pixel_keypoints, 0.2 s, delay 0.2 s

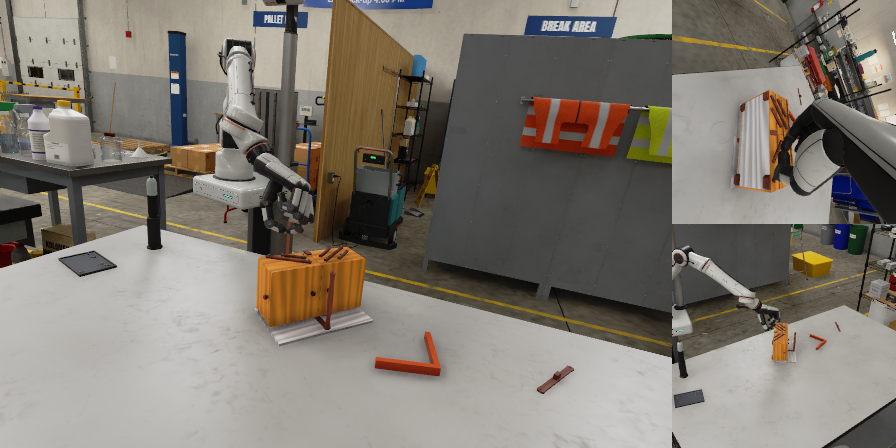R -125 27 930, -11 99 -9, 99 11 -2, 0, tips 24 56 155, 26 77 157, 9 62 101, -14 58 89, -30 56 81. Base. Camera 503, 10 -95 -30

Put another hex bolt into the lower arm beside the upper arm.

R476451510467521497475522498t500501499i500499500m500500500r500500500l500500500 B500500500
